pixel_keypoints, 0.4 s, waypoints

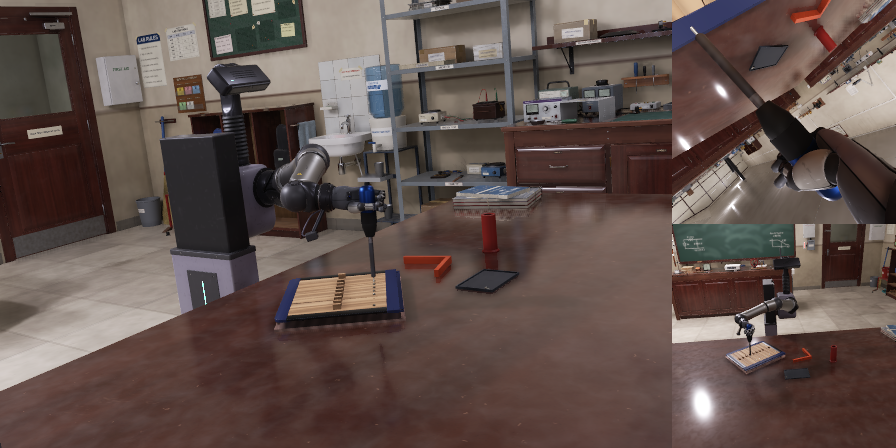R 97 -35 1525, 63 15 -76, 77 -13 62, 0, tips 12 50 97, 17 40 99, 4 30 99, -9 39 95. Base. Camera 526, -11 -97 -20

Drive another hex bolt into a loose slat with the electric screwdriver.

R503483497535498497542495496t508511495i499498500m500498499r500499500 B500500500
